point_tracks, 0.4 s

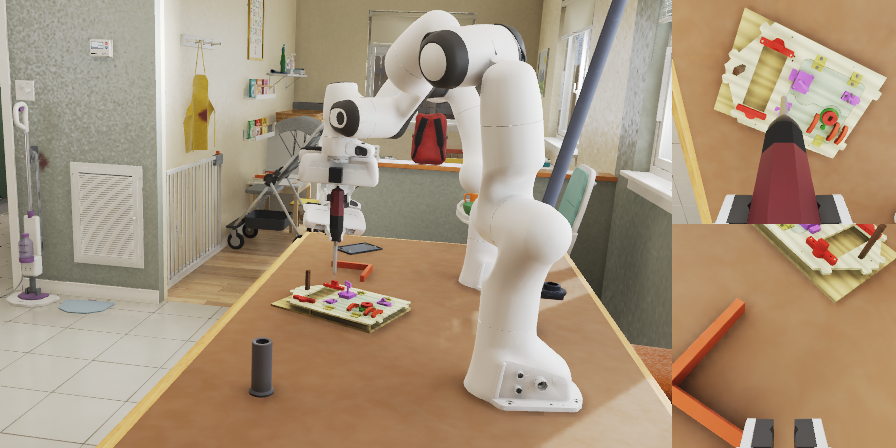R -1 43 2083, 7 80 -60, -94 -15 -30, 12. L 4 -69 1695, -4 97 24, 99 8 -15, 34. Camera 590, 4 -98 -22
0: (332.2, 206.6, 2.155)
1: (339.5, 237.4, 2.088)
2: (330.0, 236.0, 2.078)
10: (338.5, 148.9, 1.666)
11: (347.1, 196.6, 1.690)
12: (326.1, 195.1, 1.699)

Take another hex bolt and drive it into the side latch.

0: (342.6, 200.1, 2.208)
1: (346.3, 235.8, 2.184)
2: (337.7, 234.6, 2.171)
10: (340.6, 159.1, 1.643)
11: (342.5, 206.9, 1.669)
12: (334.6, 206.3, 1.672)
